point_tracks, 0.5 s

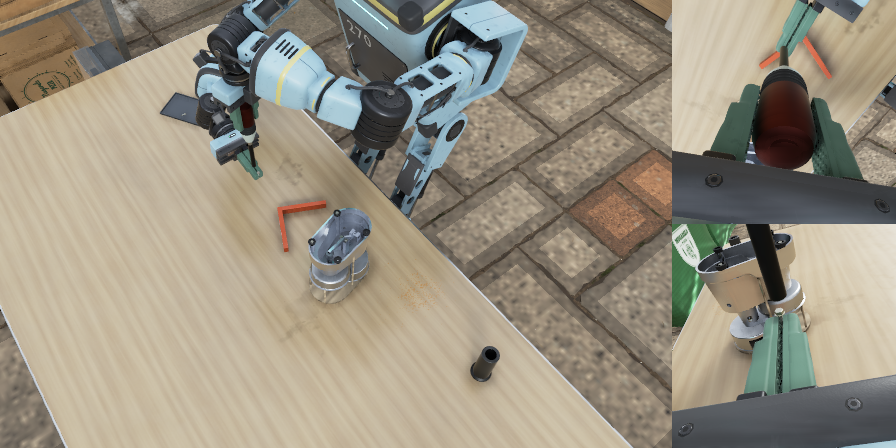R -191 -123 1435, 59 76 -28, -80 49 -33, 2. L -193 -225 1277, 0 56 83, 62 -65 44, 37. Base. Camera 1327, 0 -56 -83
0: (228.7, 136.0, 1.468)
1: (259.3, 169.8, 1.438)
2: (251.7, 174.0, 1.431)
10: (237.6, 74.9, 1.177)
11: (254.0, 110.3, 1.289)
12: (235.7, 125.4, 1.264)
base: (0.000, 0.000, 0.000)

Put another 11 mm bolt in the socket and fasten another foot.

0: (228.6, 135.2, 1.466)
1: (258.9, 169.2, 1.436)
2: (251.8, 173.2, 1.429)
10: (238.8, 76.3, 1.178)
11: (253.6, 112.7, 1.288)
12: (238.5, 125.3, 1.268)
